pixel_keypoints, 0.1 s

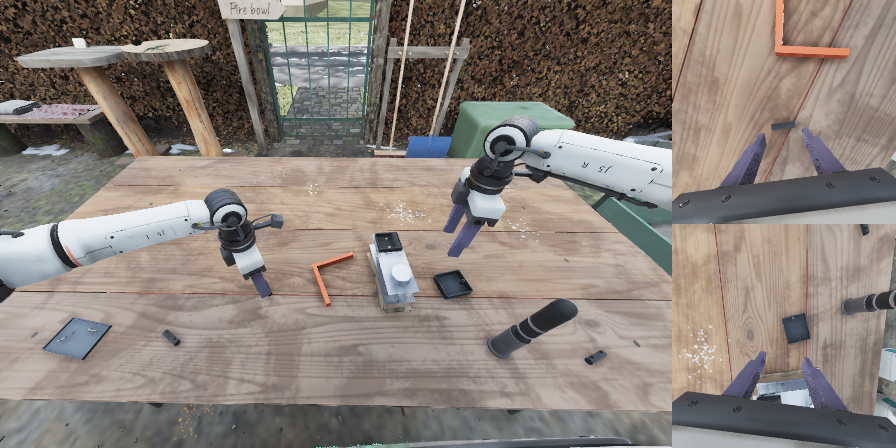R 286 39 561, 0 69 72, -19 71 -68, 66. L -203 152 605, 0 69 72, 53 61 -59, 66. Base. Head -3 46. Camera 594, 0 -69 -72

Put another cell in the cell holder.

R660480472633516475637556475 L411544500 B500500500 E501500
